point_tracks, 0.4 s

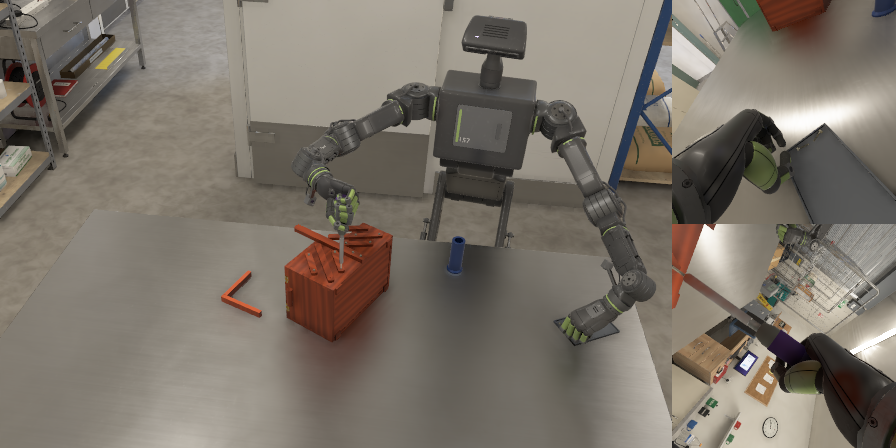R 8 5 1579, -10 69 -72, 99 14 -1, 0, tips 35 63 103, 20 37 69, 6 36 68, -9 33 64, -22 38 55. L 639 299 1798, -4 73 68, 97 -13 19, 0, tips 18 -36 107, 19 -58 108, 6 -44 74, -10 -40 66, -21 -39 59. Base. Camera 2090, 1 -80 -60
0: (343.2, 191.5, 1.665)
1: (334.2, 224.5, 1.579)
2: (342.7, 225.6, 1.579)
3: (0.035, 0.063, 0.103)
4: (0.020, 0.037, 0.069)
5: (0.006, 0.036, 0.068)
6: (-0.009, 0.033, 0.064)
7: (-0.022, 0.038, 0.055)
10: (587.4, 305.9, 1.716)
11: (577.7, 334.3, 1.800)
12: (570.8, 335.5, 1.796)
13: (0.018, -0.036, 0.107)
14: (0.019, -0.058, 0.108)
15: (0.006, -0.044, 0.074)
16: (-0.010, -0.040, 0.066)
17: (-0.021, -0.039, 0.059)
base: (0.000, 0.000, 0.000)

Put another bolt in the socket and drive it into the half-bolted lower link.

0: (343.2, 192.4, 1.667)
1: (334.3, 225.6, 1.582)
2: (342.7, 226.8, 1.581)
3: (0.034, 0.066, 0.102)
4: (0.021, 0.045, 0.058)
5: (0.006, 0.044, 0.059)
6: (-0.010, 0.043, 0.052)
10: (587.3, 305.8, 1.716)
11: (577.6, 334.3, 1.800)
12: (570.9, 335.5, 1.796)
